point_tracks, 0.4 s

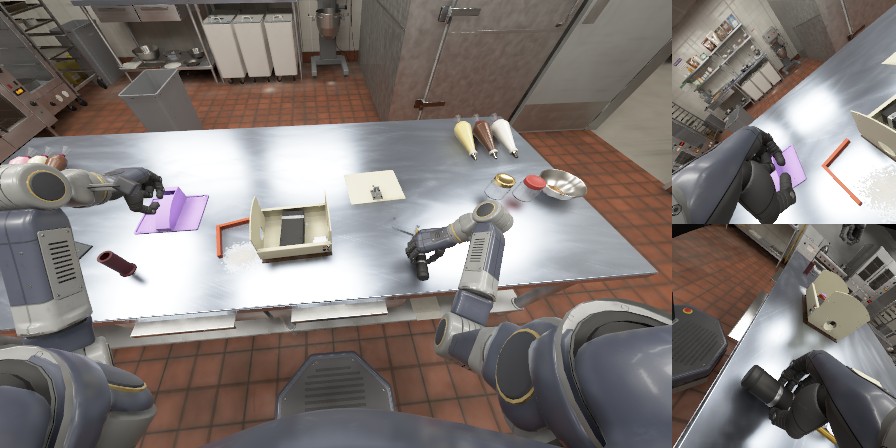R 270 114 712, 0 62 79, -100 -8 6, 29, tips 16 23 124, 22 68 125, 5 68 125, -12 66 122, -27 64 109. L -430 -51 547, -1 48 88, 7 88 -47, 3, tips 18 -34 106, 18 -60 108, 6 -44 74, -10 -40 66, -21 -39 60. Base. Camera 673, 0 -59 -80
0: (433.2, 237.6, 0.618)
1: (428.0, 259.6, 0.711)
2: (412.1, 258.2, 0.714)
3: (0.016, 0.023, 0.124)
4: (0.022, 0.068, 0.125)
5: (0.005, 0.068, 0.125)
6: (-0.012, 0.066, 0.122)
7: (-0.027, 0.064, 0.109)
10: (117.4, 168.0, 0.442)
11: (157.3, 206.0, 0.542)
12: (160.2, 198.0, 0.553)
13: (0.018, -0.034, 0.106)
14: (0.018, -0.060, 0.108)
15: (0.006, -0.044, 0.074)
16: (-0.010, -0.040, 0.066)
17: (-0.021, -0.039, 0.060)
base: (0.000, 0.000, 0.000)

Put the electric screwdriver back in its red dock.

0: (436.0, 231.3, 0.599)
1: (427.7, 255.3, 0.691)
2: (416.2, 254.0, 0.694)
3: (0.017, 0.054, 0.113)
4: (0.021, 0.051, 0.120)
5: (0.005, 0.058, 0.121)
6: (-0.012, 0.061, 0.121)
10: (117.4, 168.0, 0.442)
11: (157.3, 206.0, 0.542)
12: (160.1, 198.1, 0.553)
14: (0.018, -0.059, 0.108)
15: (0.006, -0.044, 0.073)
16: (-0.010, -0.041, 0.065)
17: (-0.021, -0.039, 0.059)
